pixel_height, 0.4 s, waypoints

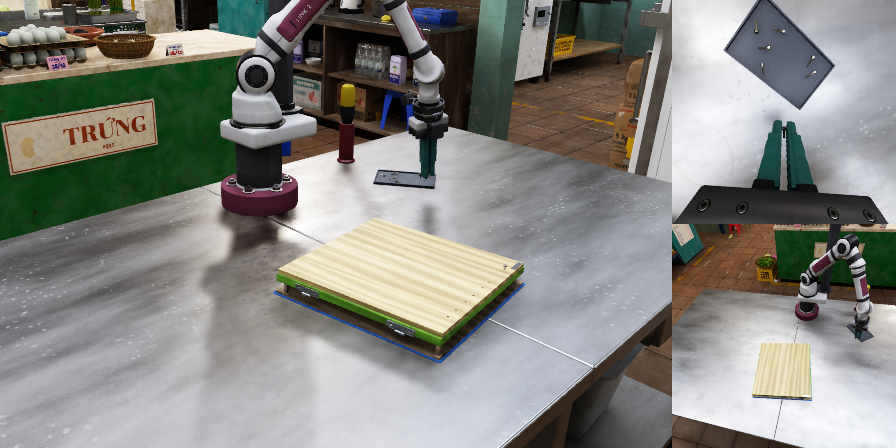R 225 504 1484, 8 98 16, 91 -14 39, 6. Camera 559, 1 40 92, 100 -2 0

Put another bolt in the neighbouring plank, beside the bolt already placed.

R441177079533545487494
